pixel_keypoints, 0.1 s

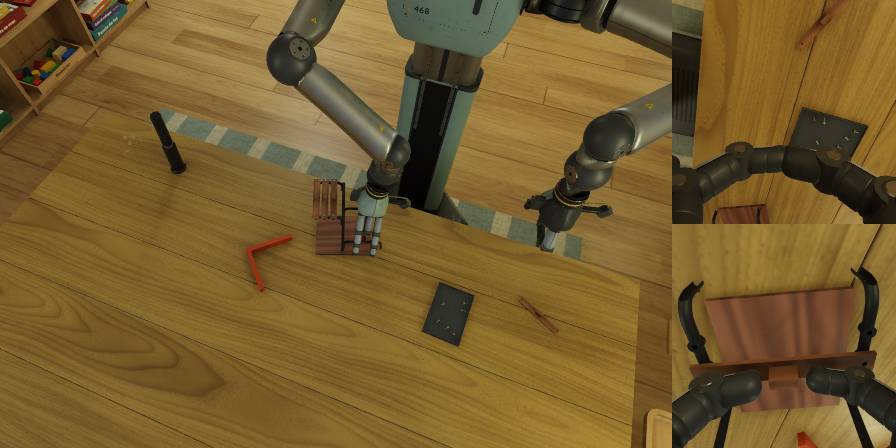R 73 -4 1271, -19 54 82, -2 83 -55, 26, tips 0 -23 129, 23 100 131, 0 21 131, -23 102 130. L 445 27 1023, 0 53 85, -21 83 -52, 0, tips 0 7 127, 23 -81 144, 0 -4 130, -23 -80 144. Base. Camera 1143, 0 -53 -85

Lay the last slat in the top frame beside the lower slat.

R537458500525484502526509498t500500500i500502498r500501499 L723471500701523500701511500t500499499i500500500m500503498r500499500 B500500500
